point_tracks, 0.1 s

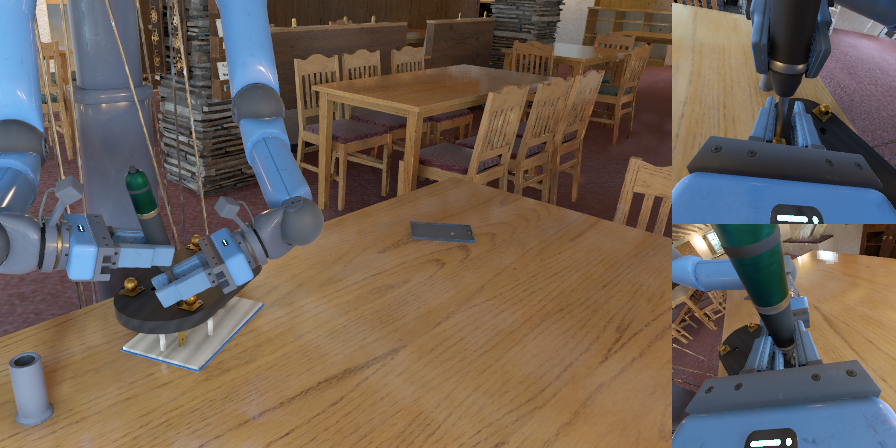R -245 34 849, 83 5 55, 47 46 -75, 30. L -250 96 890, -87 45 -21, -41 -42 81, 25. Base. Camera 573, 3 -92 -38
0: (66.8, 244.3, 0.783)
1: (154.8, 238.8, 0.868)
2: (163.8, 256.3, 0.831)
10: (238.0, 251.1, 0.914)
11: (161.3, 281.1, 0.908)
12: (166.9, 296.8, 0.871)
base: (0.000, 0.000, 0.000)

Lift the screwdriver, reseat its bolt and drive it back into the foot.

0: (67.4, 243.7, 0.783)
1: (157.8, 243.7, 0.858)
2: (161.4, 250.8, 0.843)
10: (238.1, 251.0, 0.914)
11: (161.4, 281.0, 0.908)
12: (166.9, 296.7, 0.871)
